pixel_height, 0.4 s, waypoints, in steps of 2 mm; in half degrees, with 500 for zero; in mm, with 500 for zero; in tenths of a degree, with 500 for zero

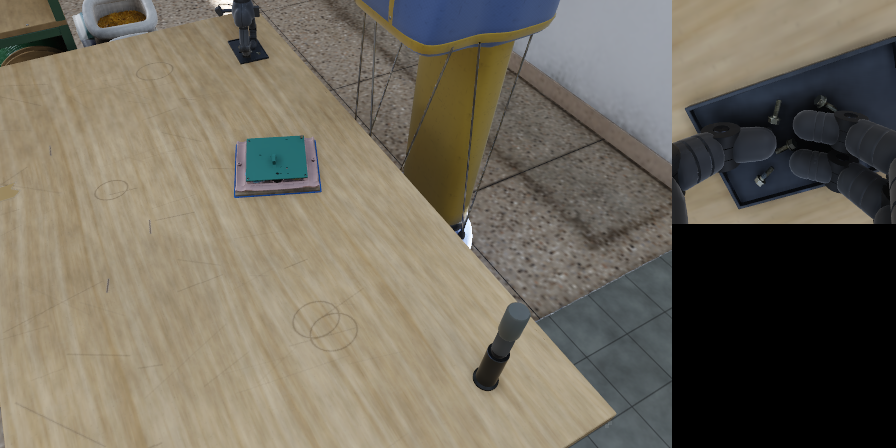R -280 931 1580, 0 100 0, -3 0 100, 10, tips 0 -17 158, 15 15 160, -15 15 160. Base. Camera 1696, 1 75 66, 100 -1 0

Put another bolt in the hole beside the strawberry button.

R247051382500500500490t500507500i500492500m500492500 B500500500
